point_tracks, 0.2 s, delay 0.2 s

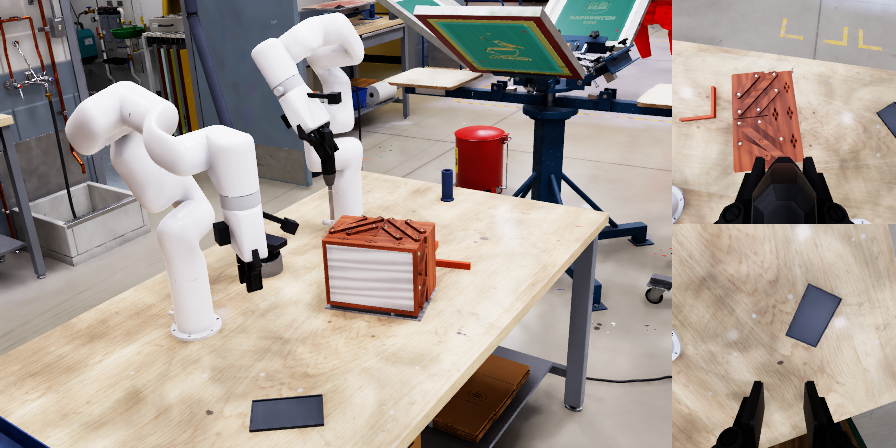R -168 100 1378, 6 92 39, 43 33 -84, 34. L -26 -186 1690, 53 85 9, -46 37 -81, 32. Camera 907, -7 -92 -39
0: (241.8, 217.4, 1.332)
1: (244.4, 268.8, 1.401)
2: (253.7, 279.6, 1.355)
10: (297.6, 102.1, 1.680)
11: (319.0, 148.2, 1.670)
12: (329.3, 142.2, 1.711)

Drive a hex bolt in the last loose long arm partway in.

0: (241.8, 217.4, 1.332)
1: (244.4, 268.7, 1.401)
2: (253.6, 279.5, 1.355)
10: (298.0, 106.4, 1.684)
11: (322.6, 150.6, 1.686)
12: (326.5, 148.2, 1.702)
